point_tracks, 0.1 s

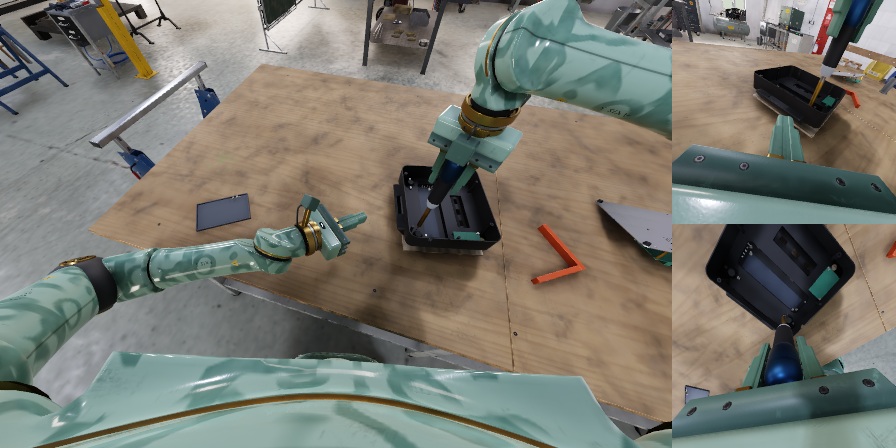R 209 -81 426, 0 53 85, 76 55 -34, 35. L 56 -13 516, 83 -30 48, 52 72 -46, 0. Base. Head 3 58. Camera 536, 0 -53 -85
0: (479.0, 123.0, 0.325)
1: (431.5, 173.5, 0.436)
2: (458.2, 187.4, 0.417)
10: (313.8, 233.9, 0.459)
11: (361.8, 220.2, 0.511)
12: (356.8, 214.1, 0.520)
base: (0.000, 0.000, 0.000)
head: (0.046, 1.011)

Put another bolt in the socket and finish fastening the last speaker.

0: (477.2, 125.6, 0.329)
1: (432.8, 176.1, 0.438)
2: (454.7, 187.6, 0.423)
10: (313.8, 234.1, 0.459)
11: (361.7, 220.3, 0.511)
12: (356.8, 214.1, 0.520)
